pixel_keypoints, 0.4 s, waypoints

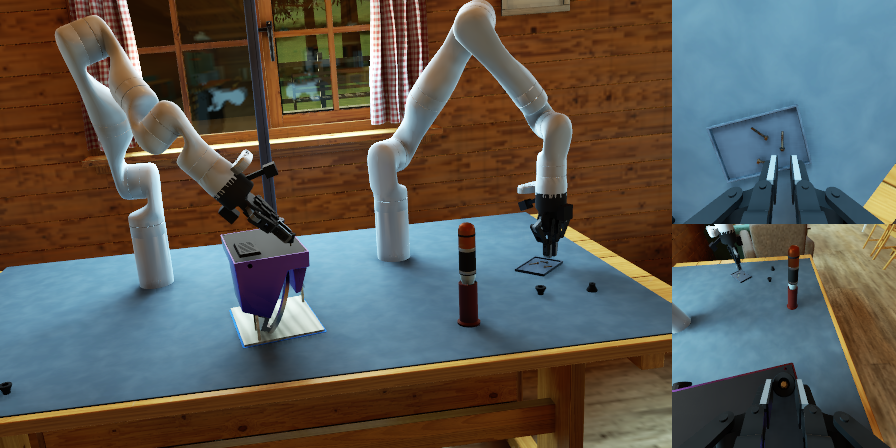R -115 12 1338, 72 64 26, 7 30 -95, 23. L 548 59 1669, 7 96 27, 83 -21 52, 13. Camera 599, -8 -96 -27

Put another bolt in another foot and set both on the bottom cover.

R399450500444504492443509508 L711476502715542502706546503
